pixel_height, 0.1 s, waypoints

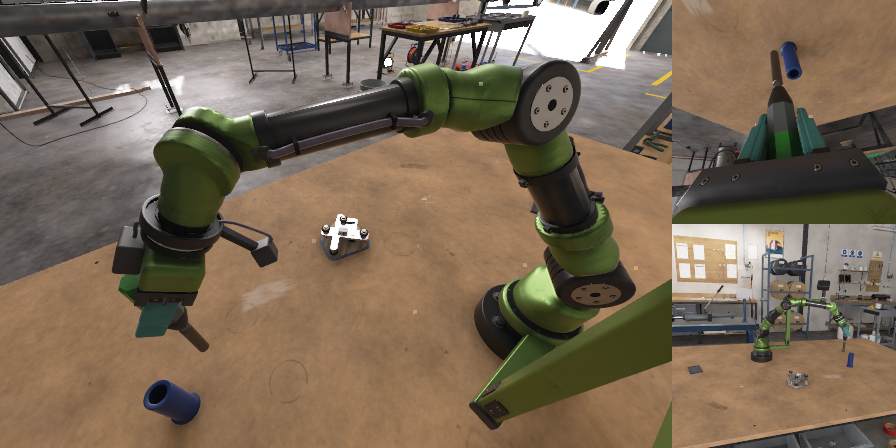R -220 291 146, -51 83 -22, 37 -2 -93, 38. Camera 550, 0 70 71, 100 0 0

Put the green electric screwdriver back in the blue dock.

R101341263500493500494
